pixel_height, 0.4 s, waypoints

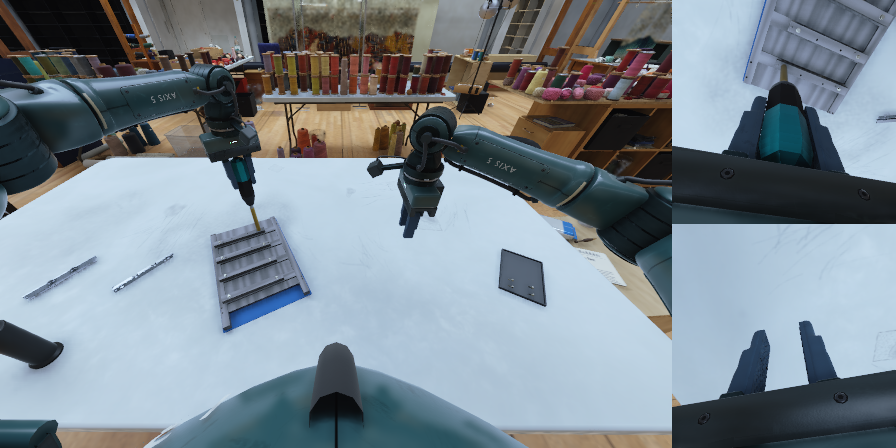R 157 338 367, 0 100 -1, 0 1 100, 30. L -231 295 489, 0 100 0, -81 0 -58, 33. Base. Head 0 42. Camera 490, 0 67 74, 100 0 0

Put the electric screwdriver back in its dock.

R405225153 L242178202500499500467 B500500500
